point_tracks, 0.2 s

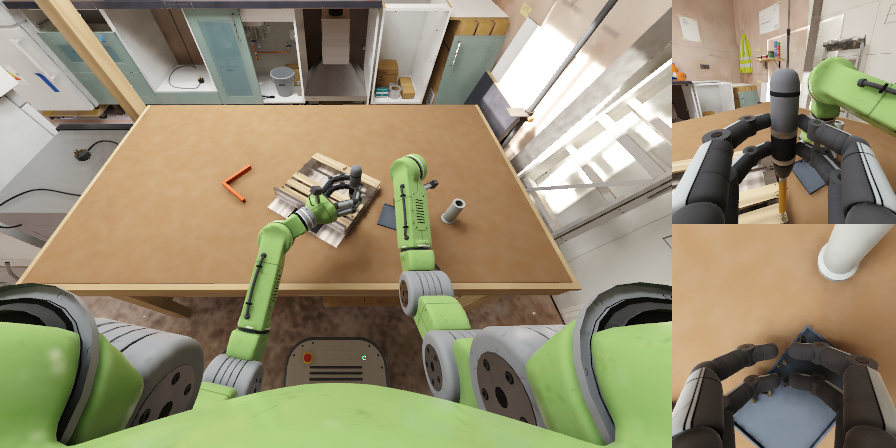R 268 -45 832, 31 37 88, 33 82 -47, 9, tips 18 -13 131, 18 12 131, -18 12 131, -18 -12 131. L 48 -104 651, 76 -55 34, 65 65 -40, 22, tips 19 19 145, 18 -19 145, -18 -19 146, -18 20 146. Base. Head 0 58. Camera 1453, 0 -53 -85
0: (408.6, 194.4, 0.726)
1: (407.7, 207.3, 0.838)
2: (411.6, 213.8, 0.825)
3: (0.018, -0.013, 0.131)
4: (0.018, 0.012, 0.131)
5: (-0.018, 0.012, 0.131)
6: (-0.018, -0.012, 0.131)
10: (318.6, 208.7, 0.611)
11: (357.4, 190.5, 0.643)
12: (347.2, 181.7, 0.660)
13: (0.019, 0.019, 0.145)
14: (0.018, -0.019, 0.145)
15: (-0.018, -0.019, 0.146)
16: (-0.018, 0.020, 0.146)
base: (0.000, 0.000, 0.000)
head: (0.000, 1.011)

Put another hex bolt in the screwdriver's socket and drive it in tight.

0: (408.3, 195.5, 0.730)
1: (407.4, 208.1, 0.842)
2: (411.3, 214.5, 0.829)
3: (0.018, -0.012, 0.131)
4: (0.018, 0.013, 0.131)
10: (318.6, 208.6, 0.610)
11: (355.6, 188.9, 0.645)
12: (349.0, 183.1, 0.656)
13: (0.019, -0.010, 0.130)
14: (0.017, 0.024, 0.118)
15: (-0.018, 0.023, 0.120)
16: (-0.019, -0.023, 0.120)
